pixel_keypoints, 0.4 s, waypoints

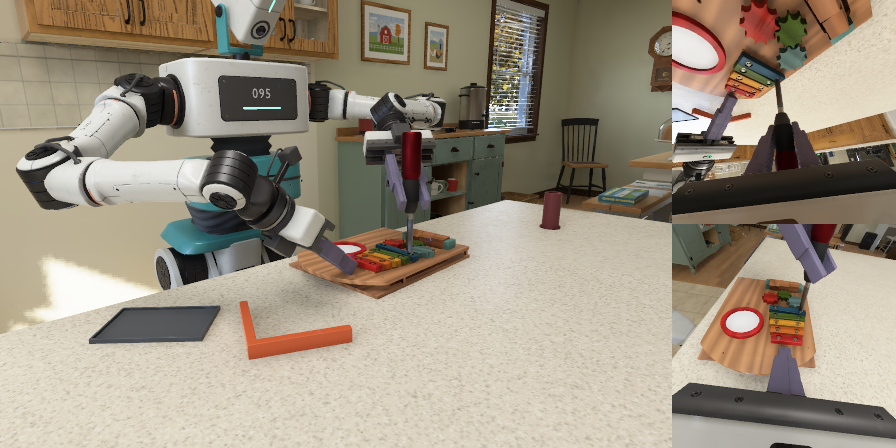R 19 69 716, 60 49 63, 65 17 -74, 0. L 132 -40 732, 9 76 -64, 100 -4 8, 29. Base. Camera 283, -2 -97 -25

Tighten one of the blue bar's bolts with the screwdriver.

R464511501505560503515565498 L564400500582469499571469502 B500500500
